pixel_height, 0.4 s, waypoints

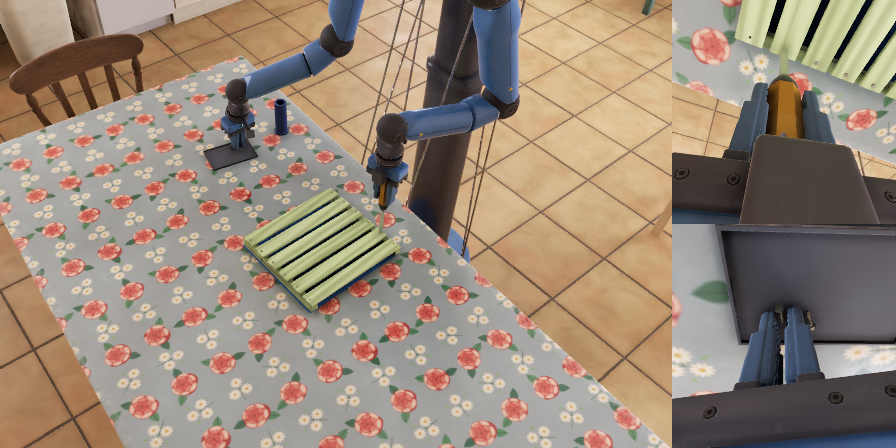R -276 1397 1618, -10 99 13, -77 0 -64, 10. L 157 1234 1233, 0 100 0, -78 0 63, 29. Base. Camera 1414, 2 74 68, 100 -2 0

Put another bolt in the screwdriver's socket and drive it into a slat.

R236143016489500492501 L384196176500500500472 B500500500
